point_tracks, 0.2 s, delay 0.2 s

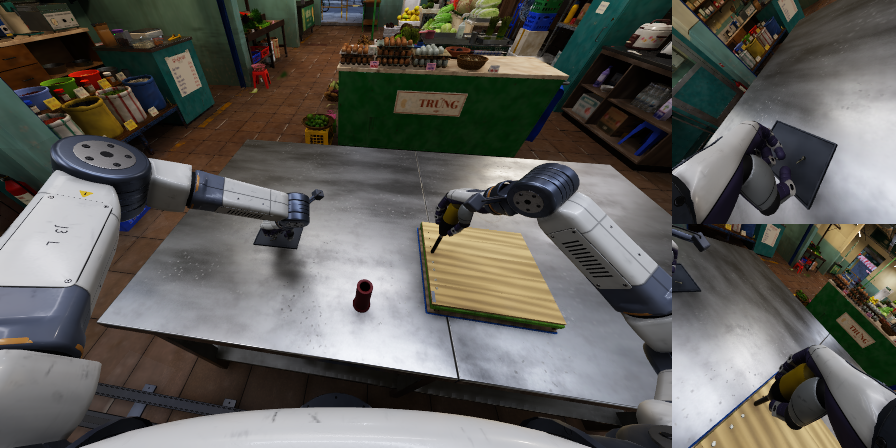R 285 2 577, -6 67 74, -26 -73 64, 27, tips 16 24 124, 25 65 125, 6 66 125, -10 43 56, -22 42 51. L -172 40 736, -1 67 74, 78 48 -42, 3, tips 17 -34 106, 18 -60 108, 6 -44 74, -10 -40 66, -22 -39 60. Base. Head 0 48. Camera 600, 0 -67 -74
0: (469.0, 187.0, 0.488)
1: (450.9, 230.6, 0.562)
2: (440.5, 217.4, 0.591)
3: (0.016, 0.024, 0.124)
4: (0.025, 0.065, 0.125)
5: (0.006, 0.066, 0.125)
6: (-0.010, 0.043, 0.056)
7: (-0.022, 0.042, 0.051)
10: (276.0, 209.0, 0.647)
11: (285.2, 236.8, 0.732)
12: (280.4, 233.3, 0.741)
13: (0.017, -0.034, 0.106)
14: (0.018, -0.060, 0.108)
15: (0.006, -0.044, 0.074)
16: (-0.010, -0.040, 0.066)
17: (-0.022, -0.039, 0.060)
base: (0.000, 0.000, 0.000)
head: (0.001, 0.837)

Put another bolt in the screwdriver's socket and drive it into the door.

0: (467.9, 188.8, 0.492)
1: (448.3, 229.7, 0.571)
2: (441.3, 220.7, 0.591)
3: (0.018, 0.053, 0.114)
4: (0.023, 0.053, 0.122)
5: (0.006, 0.053, 0.120)
6: (-0.010, 0.044, 0.056)
7: (-0.021, 0.041, 0.052)
10: (276.1, 208.9, 0.648)
11: (285.3, 236.8, 0.732)
12: (280.5, 233.3, 0.742)
13: (0.017, -0.033, 0.106)
17: (-0.021, -0.039, 0.059)
